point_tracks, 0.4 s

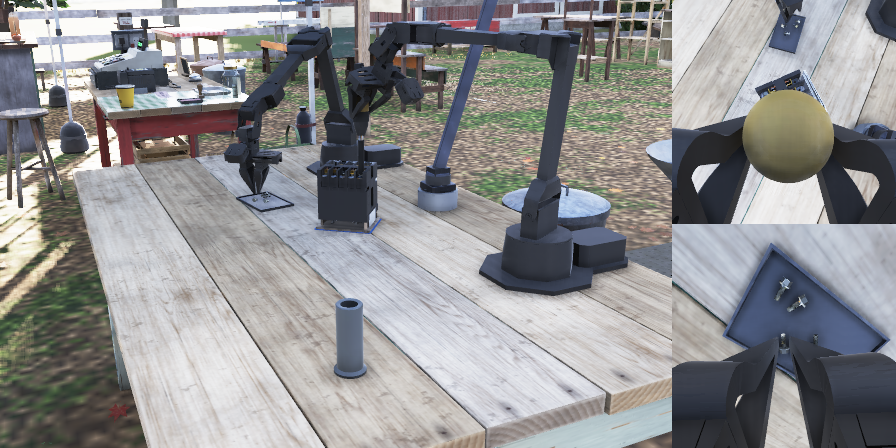R -211 -90 1851, 3 94 34, 94 9 -32, 10. L 53 -242 1545, -36 72 59, 70 -22 68, 35. Camera 525, -2 -95 -31
0: (251.5, 144.0, 1.810)
1: (249.7, 188.3, 1.856)
2: (259.8, 189.1, 1.846)
10: (380.6, 66.0, 1.474)
11: (367.4, 111.4, 1.564)
12: (350.4, 114.1, 1.527)

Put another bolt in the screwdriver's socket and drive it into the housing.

0: (251.5, 144.0, 1.810)
1: (249.7, 188.3, 1.856)
2: (259.9, 189.1, 1.846)
10: (380.1, 67.0, 1.476)
11: (365.5, 112.7, 1.562)
12: (351.7, 114.9, 1.531)
